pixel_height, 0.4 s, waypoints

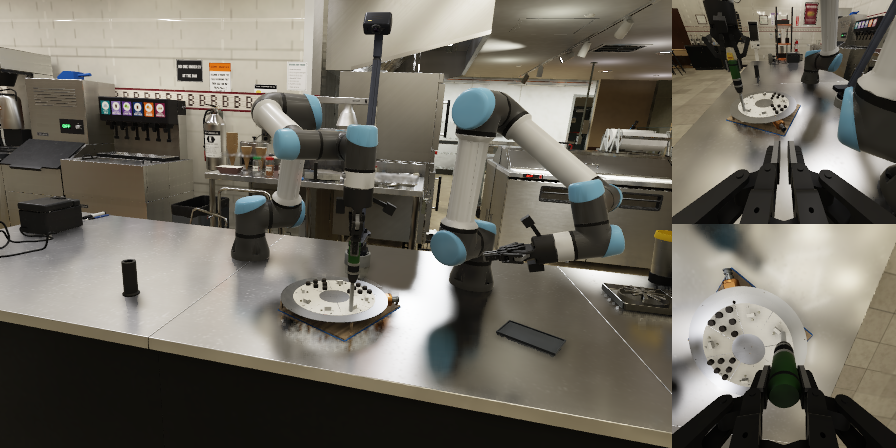R 63 303 991, -1 100 0, -1 0 -100, 30. L 444 332 1043, -91 29 30, 32 0 95, 8. Camera 532, 1 25 97, 100 -5 0

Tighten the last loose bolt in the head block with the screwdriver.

R353239240499500500470 L492255200500500500501
